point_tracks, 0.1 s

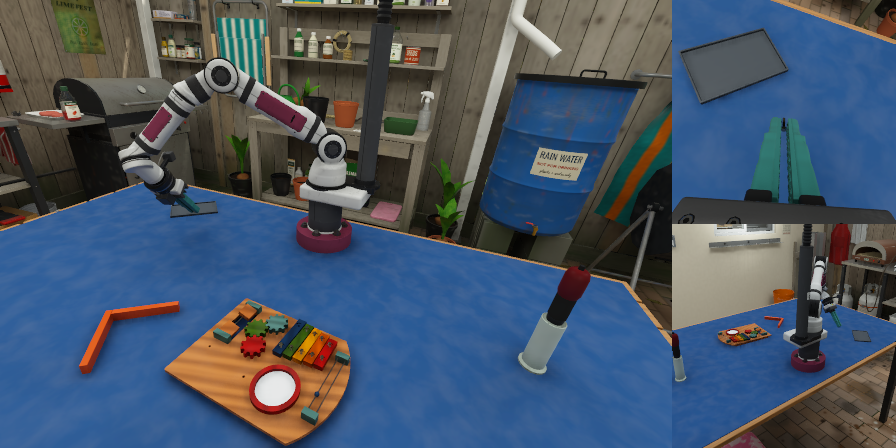R -435 -47 941, 13 42 90, 99 4 -16, 6. Camera 485, 7 -89 -46
0: (167.8, 186.9, 0.833)
1: (188.3, 207.5, 0.943)
2: (196.1, 207.8, 0.938)

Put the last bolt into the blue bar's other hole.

0: (167.9, 188.0, 0.793)
1: (188.6, 213.4, 0.896)
2: (195.2, 213.2, 0.894)
